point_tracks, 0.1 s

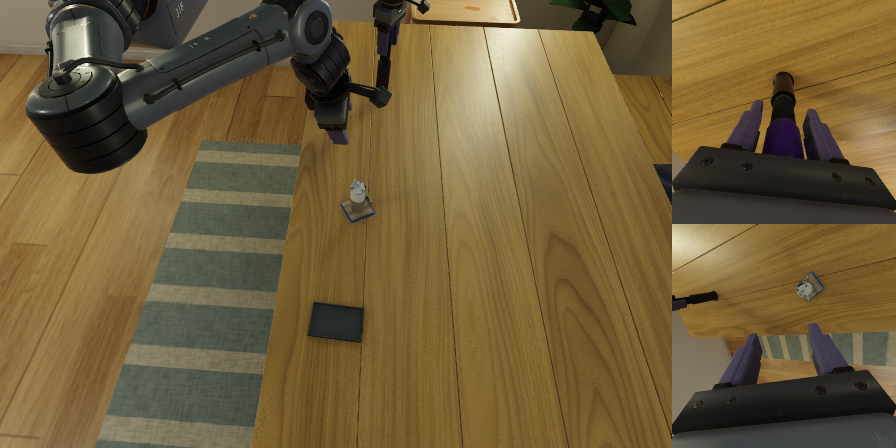R 12 -195 862, 17 22 96, -10 97 -20, 60. L 147 -511 1286, 0 58 81, -52 70 -49, 52. Base. Camera 918, 0 -58 -81
0: (330.1, 90.1, 0.746)
1: (343.1, 102.4, 0.870)
2: (339.0, 141.0, 0.854)
10: (390.5, 3.3, 1.188)
11: (380.4, 50.6, 1.268)
12: (392.0, 38.1, 1.303)
base: (0.000, 0.000, 0.000)

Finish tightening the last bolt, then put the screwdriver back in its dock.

10: (390.4, 3.0, 1.188)
11: (380.4, 50.4, 1.268)
12: (392.0, 37.9, 1.303)
